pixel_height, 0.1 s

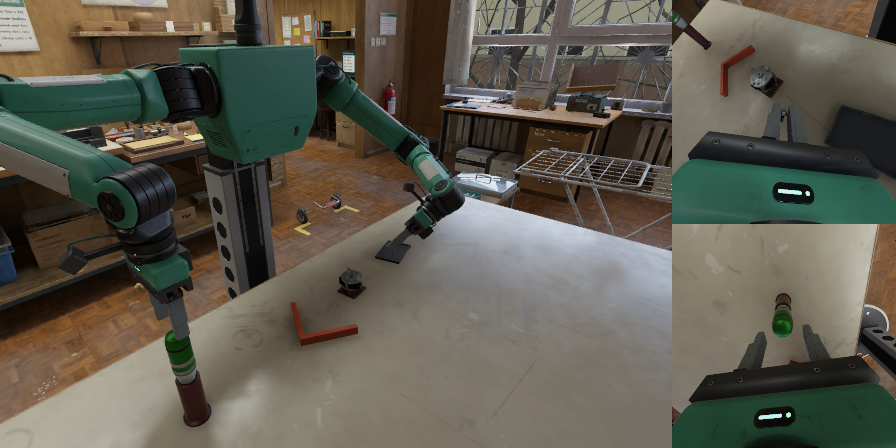R -262 385 448, 0 100 -1, -73 0 69, 54. L 143 515 888, -76 59 -28, 8 51 86, 11. Base. Camera 602, -1 45 89, 100 2 0

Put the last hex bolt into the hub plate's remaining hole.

R170319216 L392247091516486523489 B500500500
